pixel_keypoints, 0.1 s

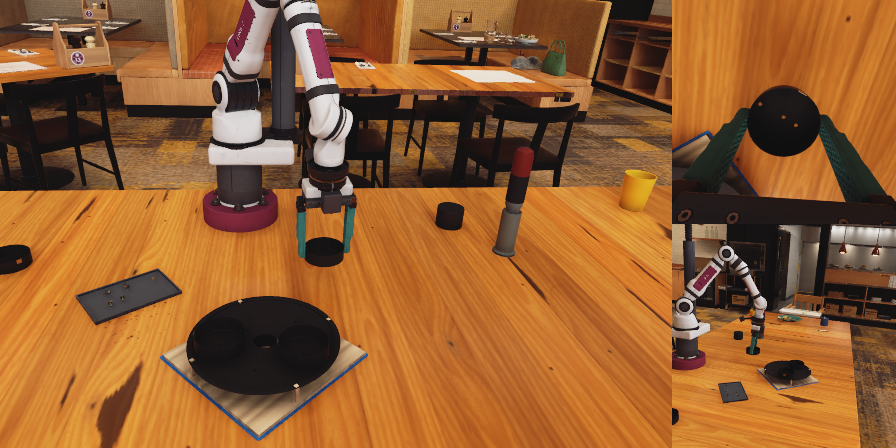R -22 44 942, -5 84 54, 97 -9 24, 72. Camera 519, 4 -90 -44

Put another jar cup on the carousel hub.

R482448470456544460496528480
